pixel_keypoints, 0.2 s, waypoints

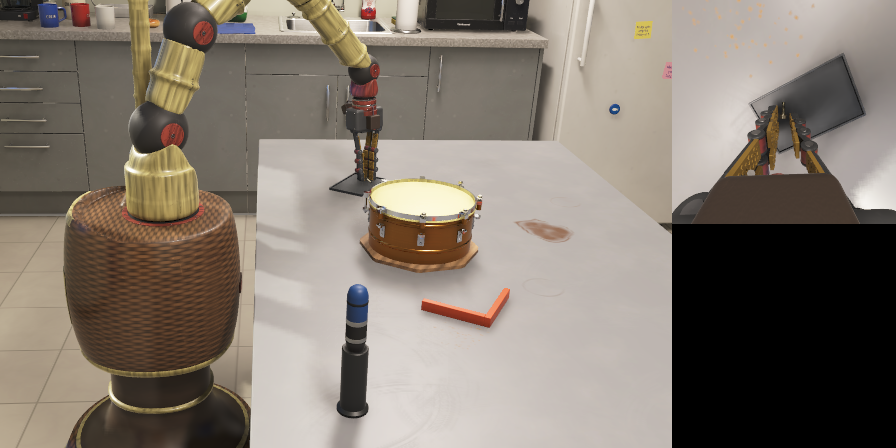R 79 -139 2068, 2 94 33, -80 21 -56, 17. Base. Camera 694, 3 -92 -39

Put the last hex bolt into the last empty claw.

R528358500531422498525423502
